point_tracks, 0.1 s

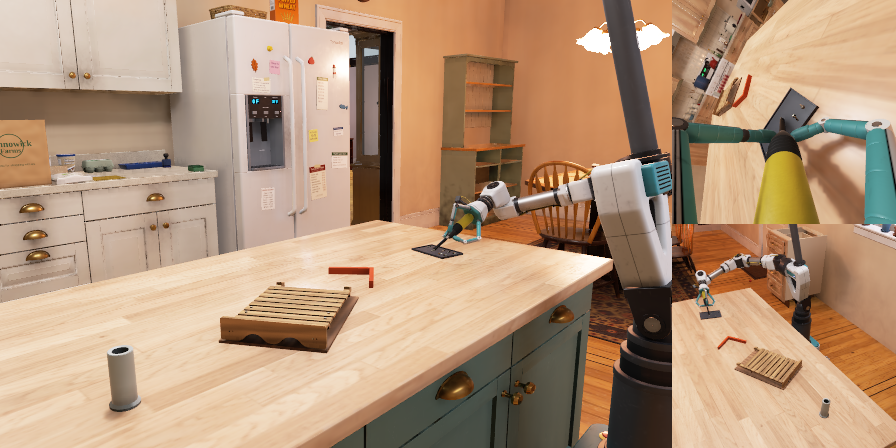R 376 54 1781, -72 57 -39, 37 80 48, 20, tips 0 -17 166, 15 8 166, -14 7 165. Base. Camera 446, -1 -98 -20
0: (466.4, 219.0, 1.828)
1: (443.1, 234.2, 1.772)
2: (446.2, 243.3, 1.791)
3: (0.000, -0.017, 0.166)
4: (0.015, 0.008, 0.166)
5: (-0.014, 0.007, 0.165)
base: (0.000, 0.000, 0.000)

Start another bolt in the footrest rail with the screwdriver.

0: (465.1, 219.1, 1.824)
1: (442.2, 236.1, 1.771)
2: (444.2, 241.9, 1.783)
3: (0.000, 0.004, 0.152)
4: (-0.011, -0.010, 0.143)
5: (0.004, -0.004, 0.152)
